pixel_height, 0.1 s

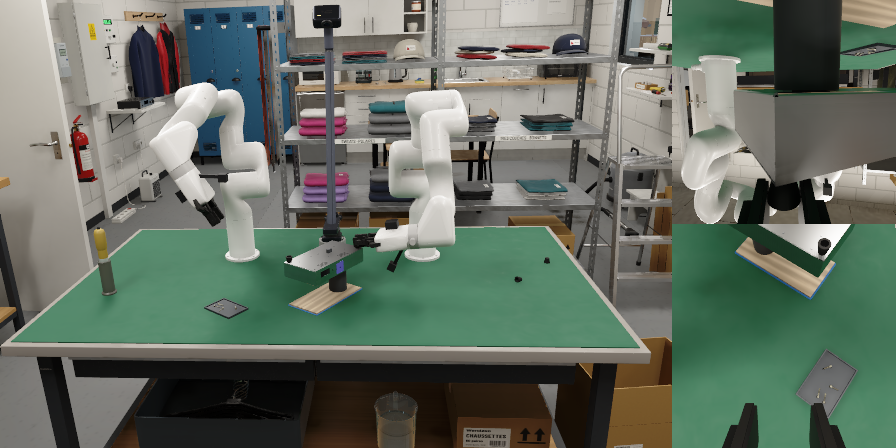R -386 528 1691, 50 87 -4, -7 0 -100, 34. L 59 631 1711, -96 13 25, -25 -1 -97, 19. Camera 797, -1 32 95, 100 3 0

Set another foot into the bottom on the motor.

R213214269 L361239167500501500514
